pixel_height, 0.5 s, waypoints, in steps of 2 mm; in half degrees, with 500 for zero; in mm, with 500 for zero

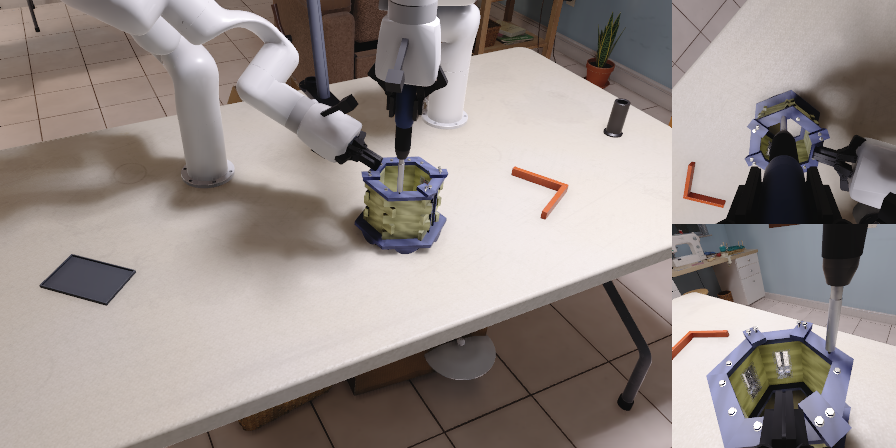R 67 656 1053, 83 36 -42, -49 11 -87, 0. L 119 487 960, 0 100 1, -95 0 32, 34. Camera 1572, 0 62 79, 100 0 0

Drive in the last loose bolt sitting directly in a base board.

R367160454502499502501 L405102542501500501466
